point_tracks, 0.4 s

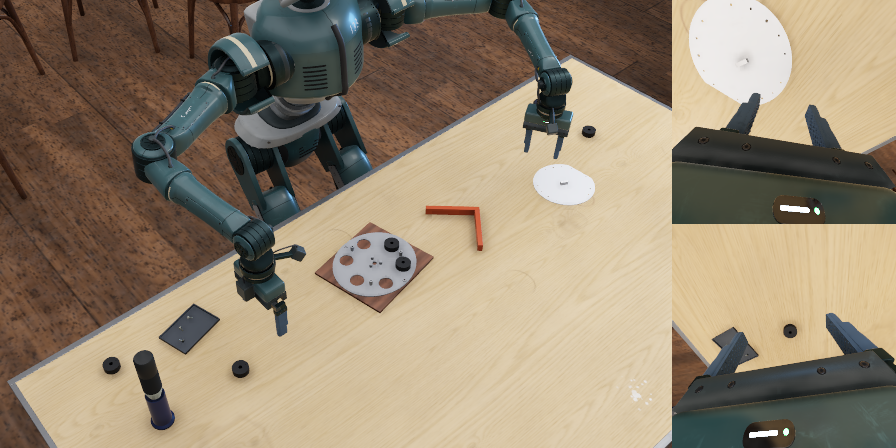R -145 176 1653, 2 71 71, 63 54 -56, 110. L 525 -189 2092, 2 71 71, -93 -24 27, 64. Base. Camera 1432, -2 -71 -71
0: (257.5, 270.9, 1.568)
1: (244.5, 291.7, 1.690)
2: (282.3, 330.1, 1.617)
10: (548.5, 111.2, 2.008)
11: (524.5, 145.5, 2.103)
12: (557.3, 152.6, 2.081)
base: (0.000, 0.000, 0.000)

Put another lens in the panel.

0: (257.7, 270.7, 1.568)
1: (244.6, 291.6, 1.690)
2: (282.4, 330.0, 1.617)
10: (572.8, 94.5, 2.052)
11: (548.6, 128.1, 2.151)
12: (580.5, 136.2, 2.124)
